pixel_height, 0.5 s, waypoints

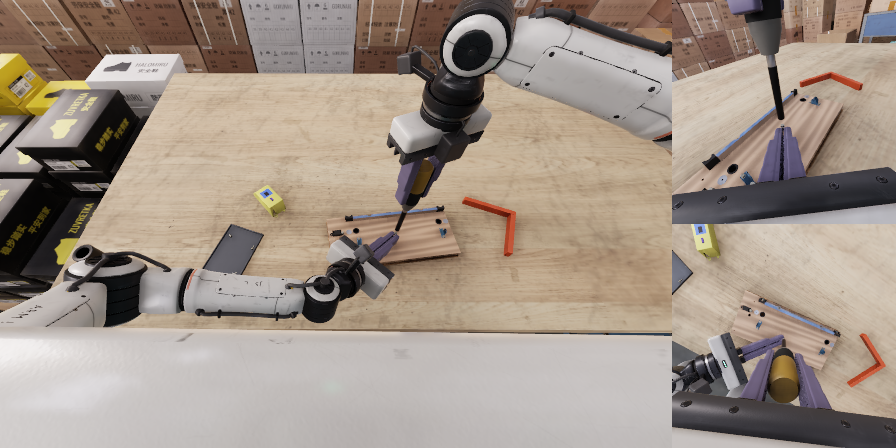R 141 387 303, 0 100 1, 93 0 38, 34. L 131 553 293, 61 43 66, 74 0 -68, 2. Base. Camera 599, 0 86 52, 100 0 0

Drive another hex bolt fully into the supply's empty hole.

R410193207500500500490 L390238047500500500501 B500500500
